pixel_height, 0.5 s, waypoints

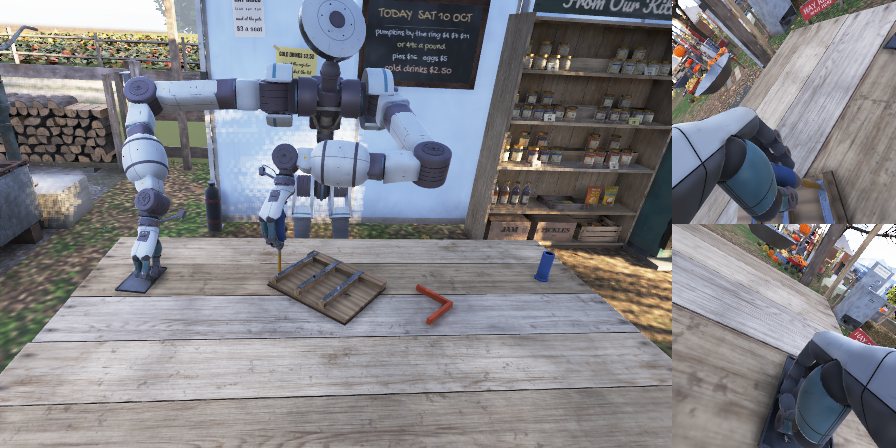R -567 748 1096, 5 100 -5, -9 -4 -99, 0, tips 24 49 133, 28 66 136, 9 54 91. L -150 582 1092, 19 98 4, 33 -11 94, 21, tips 21 -32 153, 34 -74 154, 9 -73 154. Base. Camera 750, 2 43 90, 100 -5 0

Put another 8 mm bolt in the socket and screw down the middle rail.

R154277002500500500500t500500499i499501500m500500500 L278238169500500500485t500474492i497514495m499510496 B500500500
